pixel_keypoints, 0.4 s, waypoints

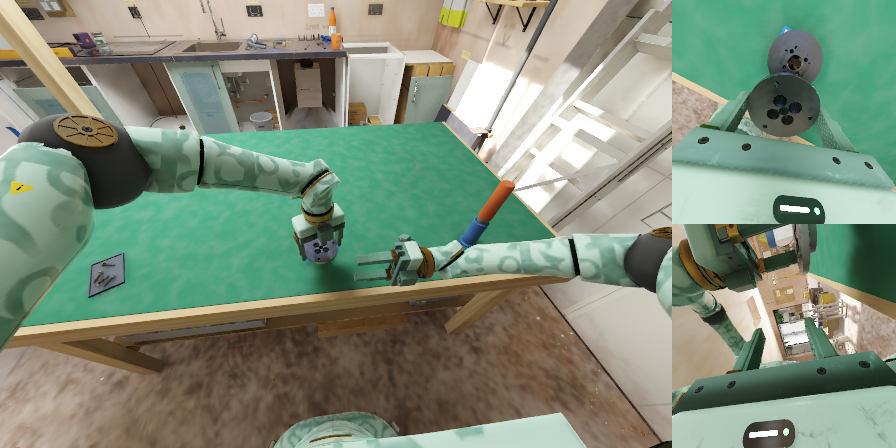R 54 98 493, -99 8 -9, -1 67 74, 56. L -39 62 582, 0 67 74, 89 -34 31, 90. Base. Camera 554, 0 -67 -74

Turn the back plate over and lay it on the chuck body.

R575557500 L475473555495511543462530553 B500500499
